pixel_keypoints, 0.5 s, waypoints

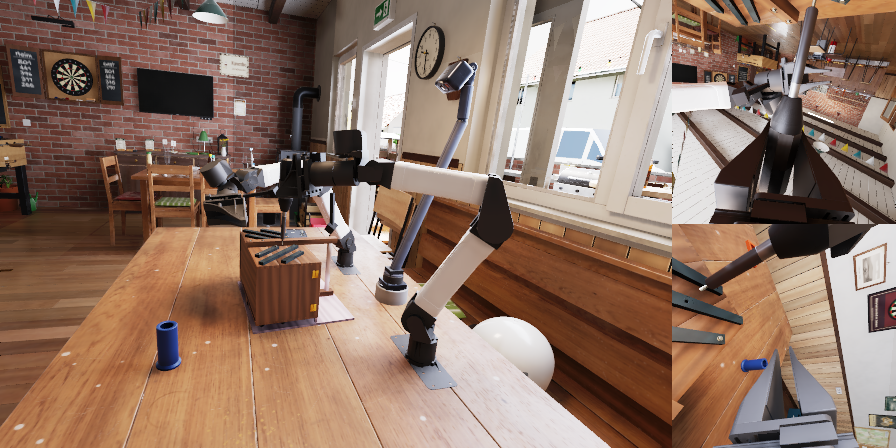R -226 -6 859, 22 50 -84, -1 -86 -51, 14. L -128 -75 862, -92 -3 40, -39 20 -90, 34. Camera 483, 7 -97 -24

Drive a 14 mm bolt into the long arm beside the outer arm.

R406464498406505497405486498 L491461504443464510451460498
